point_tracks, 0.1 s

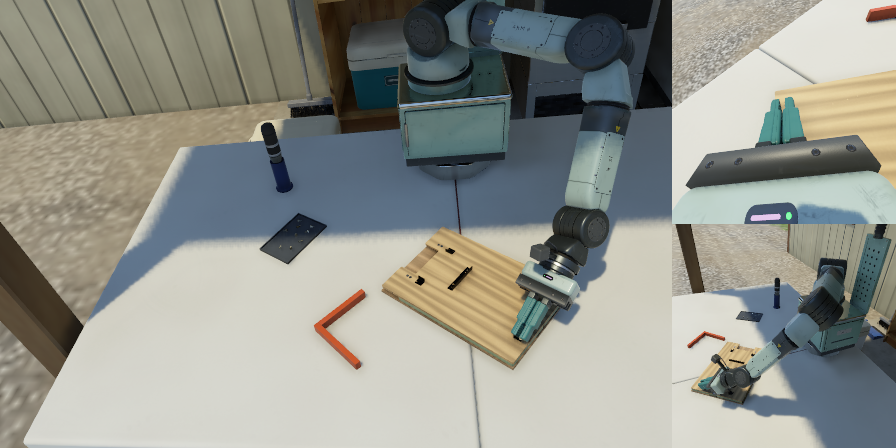R 339 197 977, -50 86 -5, -71 -38 59, 6. Camera 1654, -16 -73 -67
0: (552.6, 273.7, 0.984)
1: (527.7, 334.4, 0.969)
2: (514.5, 327.3, 0.985)

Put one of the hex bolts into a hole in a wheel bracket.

0: (552.6, 273.9, 0.984)
1: (527.6, 334.6, 0.970)
2: (514.5, 327.5, 0.985)
